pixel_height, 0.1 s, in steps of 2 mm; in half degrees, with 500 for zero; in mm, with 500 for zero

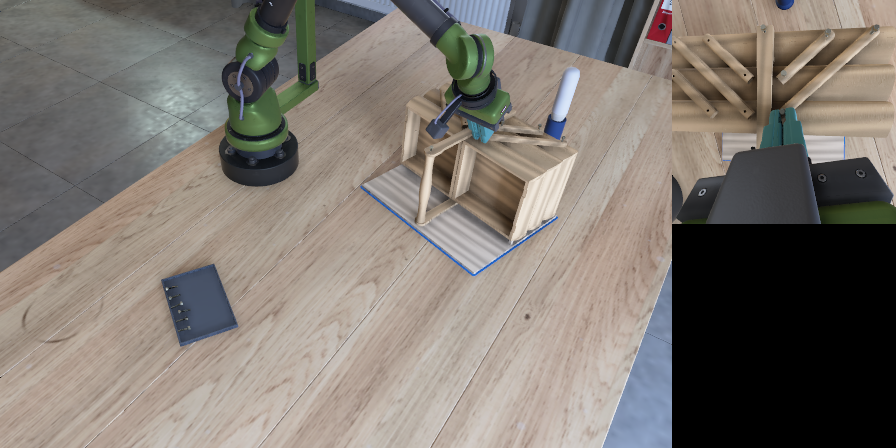R 265 583 848, 32 86 39, 75 2 -66, 6. Camera 1533, 0 69 72, 100 -1 0

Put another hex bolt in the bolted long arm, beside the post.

R482131475500500500514
